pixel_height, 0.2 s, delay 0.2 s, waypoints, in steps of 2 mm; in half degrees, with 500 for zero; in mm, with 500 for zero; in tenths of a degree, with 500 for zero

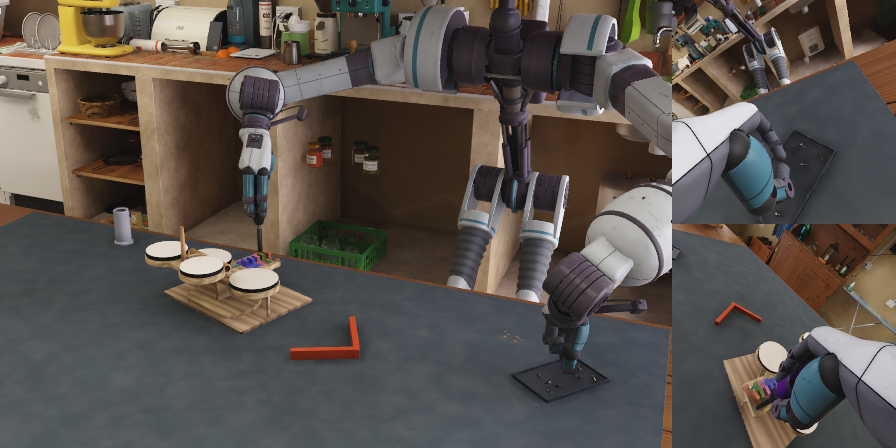R -168 601 1632, -3 100 1, -10 1 -99, 25, tips 22 34 153, 33 79 154, 9 80 154. L 415 757 1229, 4 100 3, -3 3 -100, 0, tips 24 -45 133, 27 -72 136, 9 -54 93. Base. Camera 1547, 0 37 93, 100 0 0

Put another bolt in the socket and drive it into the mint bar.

R258206472501500498485t503526492i498489496m500487495 L562364395500499500500i500500500m500499499 B501500500
